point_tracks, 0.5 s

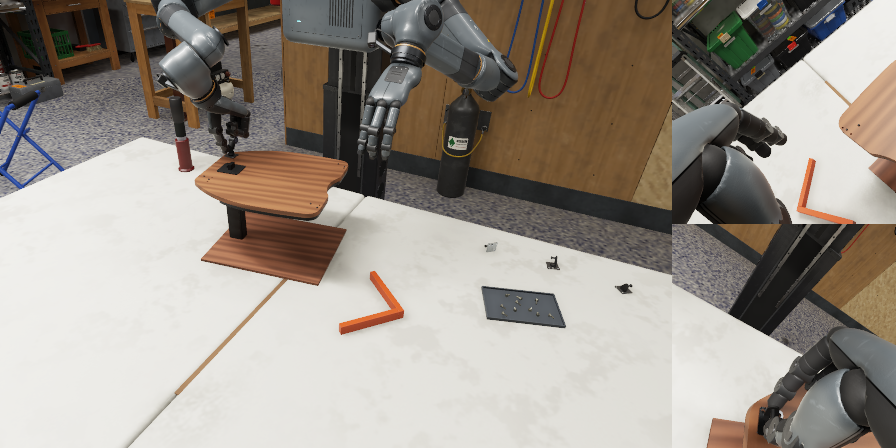R -244 -180 1084, -3 85 53, 64 -39 66, 0, tips 17 35 123, 24 57 125, 6 45 65, -13 42 58. L 84 -162 891, -3 84 54, 46 -47 75, 96, tips 17 13 122, 29 -106 123, 6 -107 125, -18 -107 121. Base. Camera 1406, 2 -84 -54
0: (223.9, 92.6, 1.020)
1: (225.3, 145.7, 1.077)
2: (232.2, 143.3, 1.090)
3: (0.017, 0.035, 0.123)
4: (0.024, 0.057, 0.125)
5: (0.006, 0.045, 0.065)
6: (-0.013, 0.042, 0.058)
10: (384.7, 73.0, 0.826)
11: (390.7, 127.5, 0.935)
12: (367.1, 148.1, 0.847)
13: (0.017, 0.013, 0.122)
14: (0.029, -0.106, 0.123)
15: (0.006, -0.107, 0.125)
16: (-0.018, -0.107, 0.121)
base: (0.000, 0.000, 0.000)

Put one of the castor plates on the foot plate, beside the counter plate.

0: (224.6, 94.2, 1.022)
1: (225.9, 147.1, 1.080)
2: (232.8, 144.6, 1.093)
3: (0.019, 0.042, 0.121)
4: (0.024, 0.050, 0.122)
6: (-0.013, 0.041, 0.058)
10: (384.6, 72.9, 0.826)
11: (390.7, 127.4, 0.935)
12: (367.0, 148.0, 0.847)
